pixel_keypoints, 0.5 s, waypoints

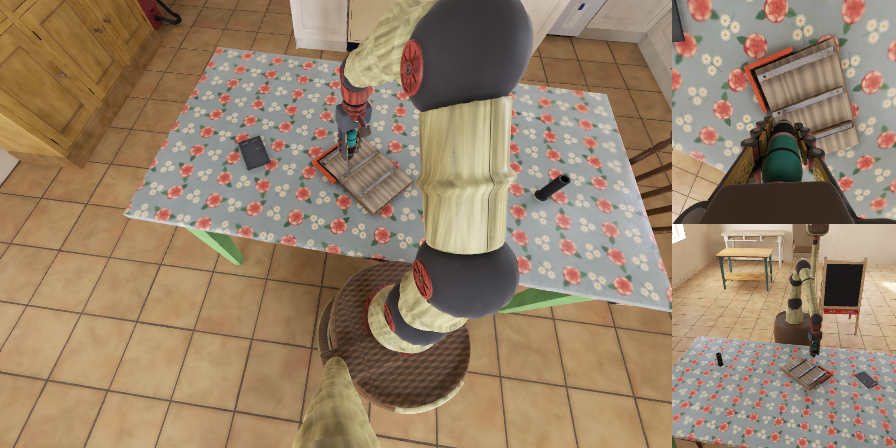R 46 -246 864, -2 39 92, 92 -36 17, 34. Base. Camera 1623, 0 -40 -91

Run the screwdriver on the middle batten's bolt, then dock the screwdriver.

R515348502510390505516387498 B500500500
